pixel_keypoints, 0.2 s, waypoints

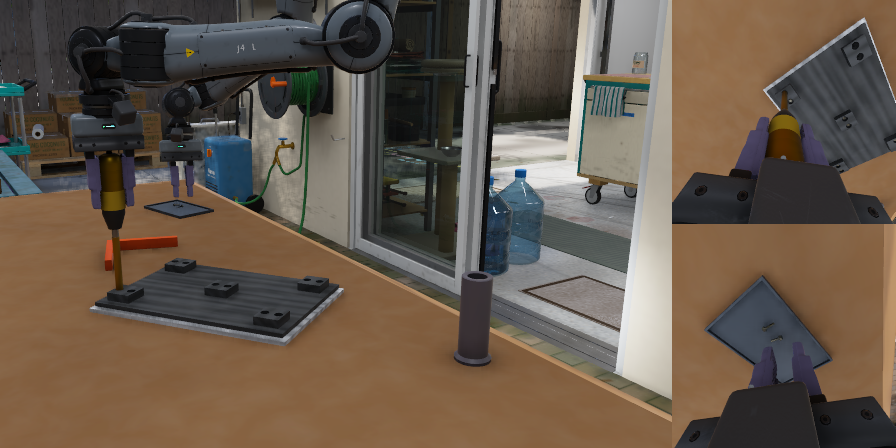R -364 -76 1672, 4 100 9, 95 -6 32, 21. L -328 -38 1032, 0 97 24, 92 -9 38, 35. Base. Camera 400, 1 -97 -26

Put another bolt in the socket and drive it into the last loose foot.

R349371503343446506356447499 L272343502295463500263466504 B500500500
